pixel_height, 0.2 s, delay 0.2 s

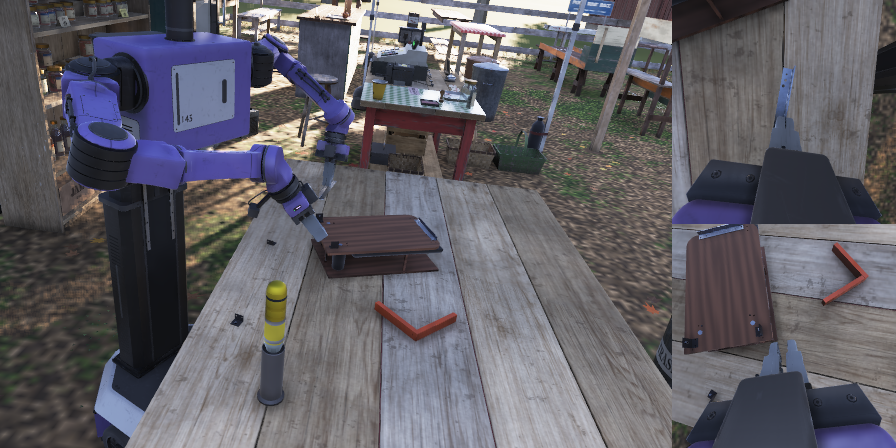R 14 540 1031, 59 80 16, 27 -1 -96, 12. L 31 594 1476, -9 94 -33, -97 0 26, 0. Base. Camera 685, 4 45 89, 100 -10 0

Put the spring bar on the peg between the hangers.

R318232145500500500500 L329189107499480499500 B500500500
